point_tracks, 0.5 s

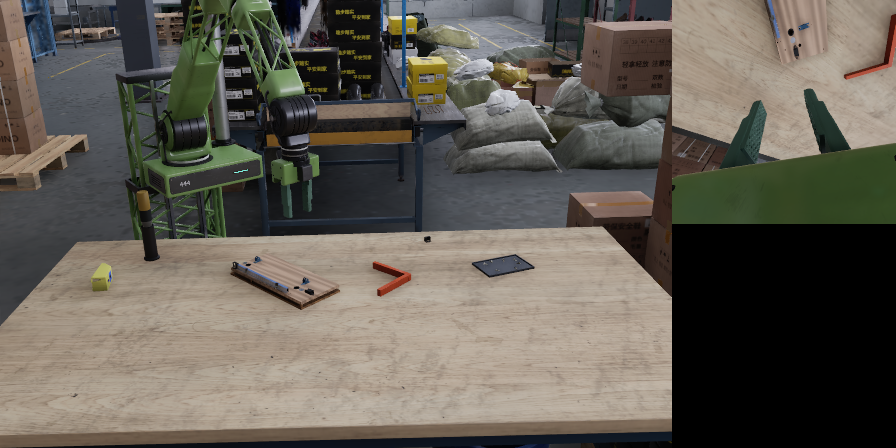R -94 -28 1668, 2 93 37, 73 -27 62, 50. Base. Camera 845, -3 -93 -37
0: (294.5, 164.7, 1.624)
1: (285.6, 215.5, 1.647)
2: (307.6, 208.1, 1.690)
base: (0.000, 0.000, 0.000)

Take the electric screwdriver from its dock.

0: (294.7, 164.3, 1.625)
1: (285.8, 215.0, 1.648)
2: (307.8, 207.7, 1.691)
base: (0.024, 0.035, -0.117)
